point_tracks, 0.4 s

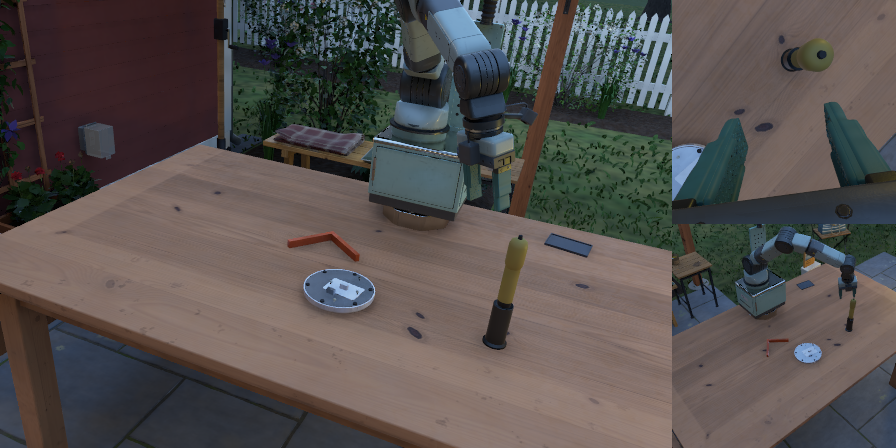R 275 -48 1045, 16 89 42, 48 31 -82, 62. Camera 696, 8 -90 -44
0: (483.2, 133.0, 0.994)
1: (471.4, 190.4, 1.079)
2: (502.7, 202.5, 1.012)

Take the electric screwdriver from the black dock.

0: (528.6, 161.0, 0.974)
1: (500.7, 213.3, 1.064)
2: (538.3, 231.2, 1.007)
